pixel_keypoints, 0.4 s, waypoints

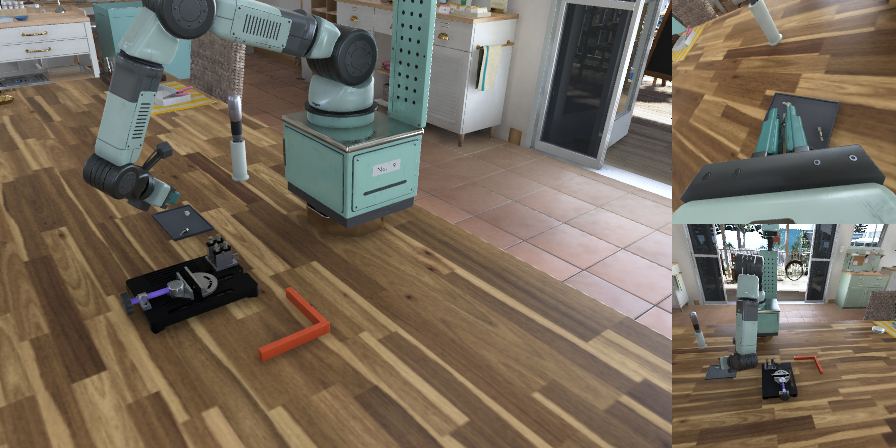R -370 -63 1216, 18 12 98, 87 44 -22, 11. Camera 613, 1 -88 -47

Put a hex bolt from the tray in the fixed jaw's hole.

R309434458318454460324464464
